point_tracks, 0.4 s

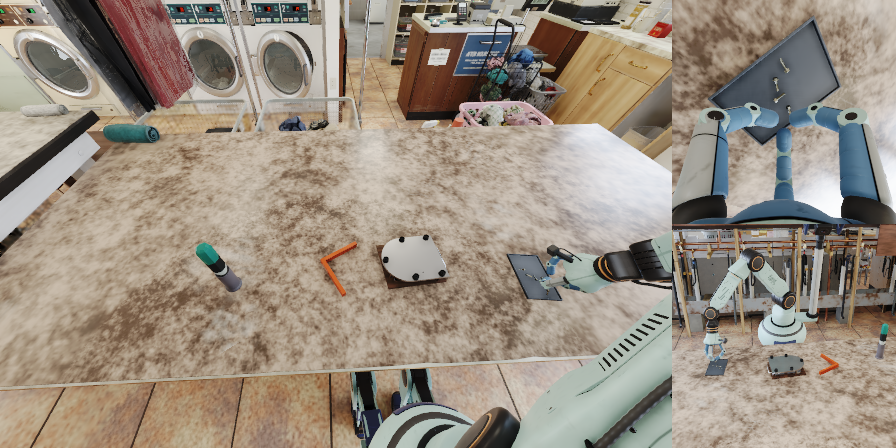R 617 156 647, 3 36 93, 92 -38 12, 15, tips 0 -16 132, 13 8 132, -14 8 133. Base. Camera 639, 0 -62 -78
0: (592.2, 270.4, 0.535)
1: (543.8, 279.5, 0.645)
2: (553.6, 274.5, 0.649)
3: (0.000, -0.016, 0.132)
4: (0.013, 0.008, 0.132)
5: (-0.014, 0.008, 0.133)
base: (0.000, 0.000, 0.000)

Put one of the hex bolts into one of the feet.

0: (585.9, 270.0, 0.544)
1: (539.1, 279.1, 0.654)
2: (548.6, 274.0, 0.658)
